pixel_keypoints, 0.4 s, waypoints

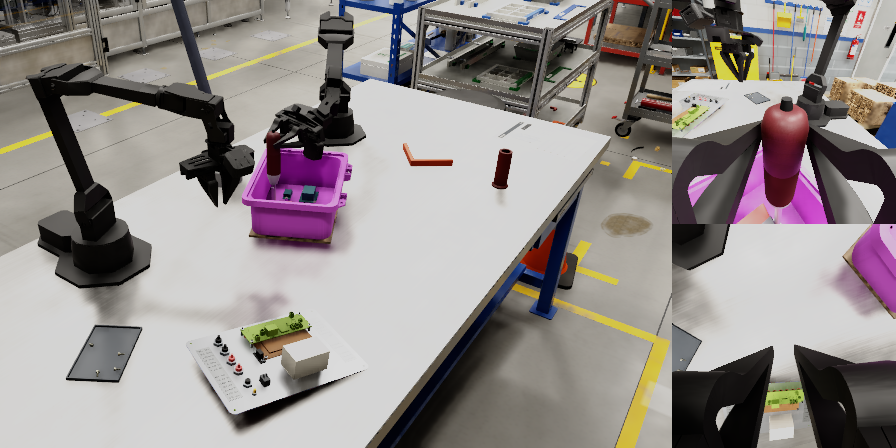R -239 -48 1323, -1 86 51, 78 -31 54, 18. L -152 -194 1532, -69 53 -48, -71 -39 59, 35. Camera 852, 3 -86 -52

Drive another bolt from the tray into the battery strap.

R380385500378467501392461499 L472346501431375499443384503
